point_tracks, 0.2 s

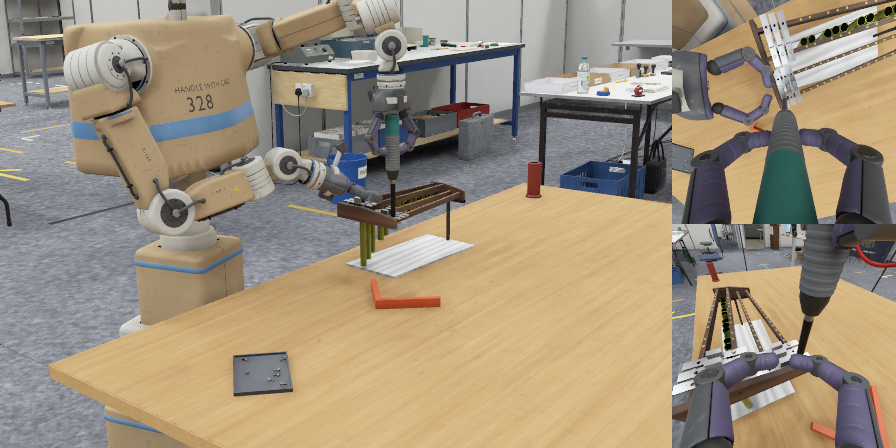R 92 -57 1890, 86 29 42, 36 24 -90, 10, tips 0 -14 130, 0 13 130. L 121 -144 1849, 3 96 26, 86 -16 48, 24, tips 0 22 129, 0 -19 129. Base. Camera 640, -3 -96 -27
0: (329.6, 180.0, 1.839)
1: (374.0, 195.5, 1.904)
2: (379.6, 198.4, 1.877)
3: (0.000, -0.014, 0.130)
4: (0.000, 0.013, 0.130)
10: (390.5, 99.5, 1.818)
11: (399.7, 154.4, 1.860)
12: (382.7, 156.9, 1.838)
13: (0.000, 0.022, 0.129)
14: (0.000, -0.019, 0.129)
base: (0.000, 0.000, 0.000)

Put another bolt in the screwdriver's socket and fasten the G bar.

0: (329.9, 180.1, 1.839)
1: (374.2, 195.6, 1.904)
2: (379.8, 198.6, 1.877)
10: (390.7, 101.9, 1.820)
11: (396.8, 157.1, 1.859)
12: (385.6, 158.7, 1.845)
13: (0.000, 0.008, 0.123)
14: (0.000, 0.001, 0.119)
